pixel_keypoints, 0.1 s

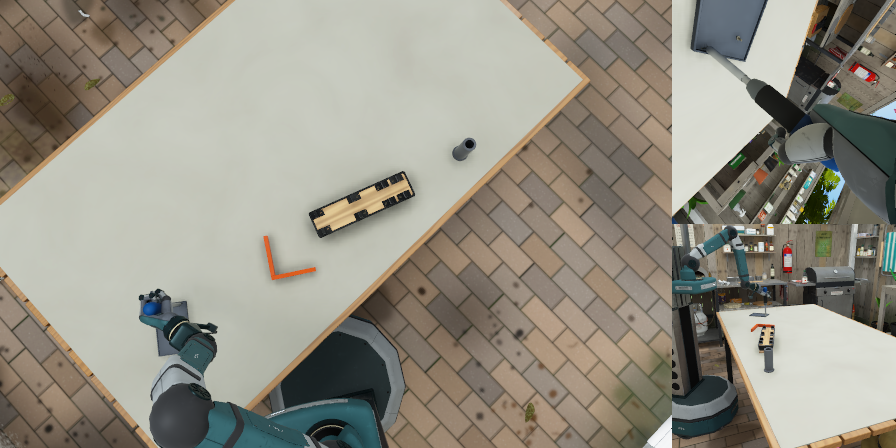R -474 157 1195, -29 -89 36, -91 37 19, 0, tips 36 63 103, 20 35 71, 5 36 69. Base. Camera 1386, 1 -11 -99

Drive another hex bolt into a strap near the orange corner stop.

R321659493316589493310593494t498502499i501510487m501509485 B500500500
